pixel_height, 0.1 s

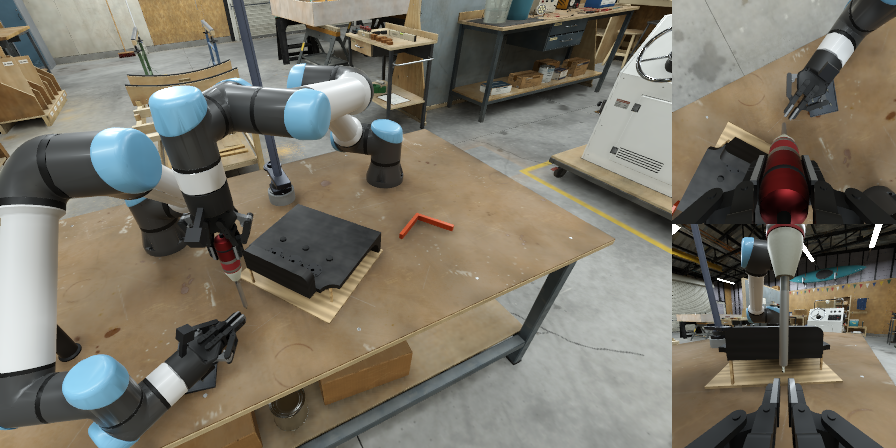R -263 638 450, 59 0 81, 81 0 -59, 8. L -238 435 480, -1 100 0, -100 -1 2, 37. Camera 724, -3 63 78, 100 5 0

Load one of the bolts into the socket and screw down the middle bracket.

R225327084494504509501 L225245293500500500490
